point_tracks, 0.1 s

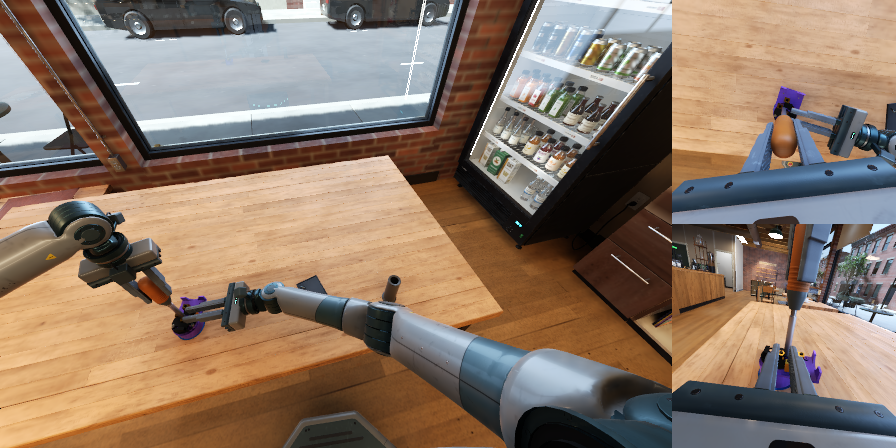R -426 265 727, -98 21 4, -12 -72 68, 17. L -456 178 637, 0 68 73, 87 -36 34, 34. Base. Camera 779, 0 -69 -73
0: (228.5, 305.7, 0.722)
1: (187.3, 320.0, 0.714)
2: (190.8, 307.6, 0.740)
10: (128.0, 266.5, 0.549)
11: (168.1, 287.7, 0.646)
12: (144.4, 297.4, 0.627)
base: (0.000, 0.000, 0.000)

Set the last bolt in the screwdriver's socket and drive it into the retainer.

0: (228.6, 305.6, 0.723)
1: (187.5, 319.8, 0.716)
2: (191.1, 307.5, 0.741)
10: (123.5, 262.5, 0.537)
11: (162.7, 285.8, 0.632)
12: (142.9, 293.8, 0.617)
